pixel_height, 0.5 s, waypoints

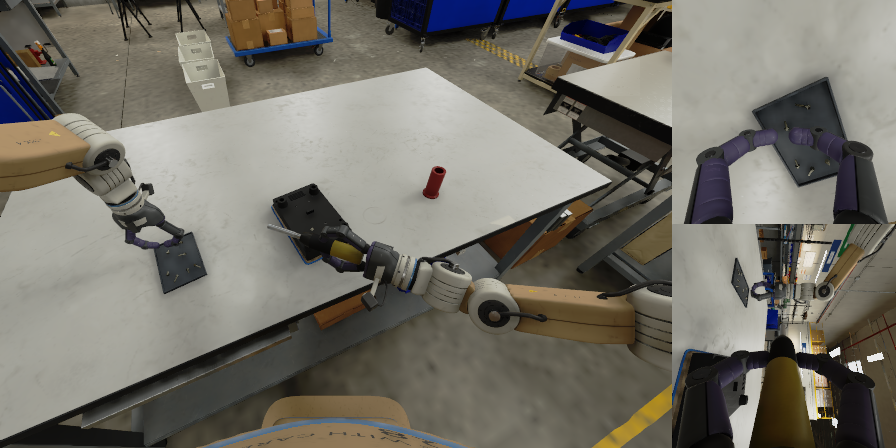R -31 419 303, -93 -2 38, 2 -100 -1, 23, tips 0 -22 130, 0 18 130. L -422 553 385, 0 100 0, 99 1 15, 11, tips 0 13 129, 0 -14 129. Base. Head 0 50. Camera 576, 0 77 64, 100 0 0

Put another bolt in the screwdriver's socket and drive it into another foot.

R319241156500500500485t500519487i500472481 L167250007500477500498t500500501i500501501 B500500499
